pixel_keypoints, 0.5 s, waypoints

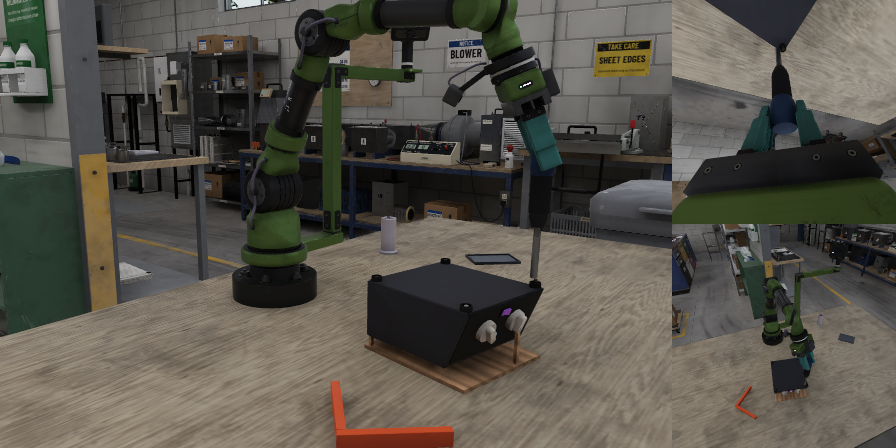R 295 -92 831, 39 91 13, 12 -18 98, 34. Camera 378, 0 -98 -20

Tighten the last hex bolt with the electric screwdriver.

R679282514710401534707399494
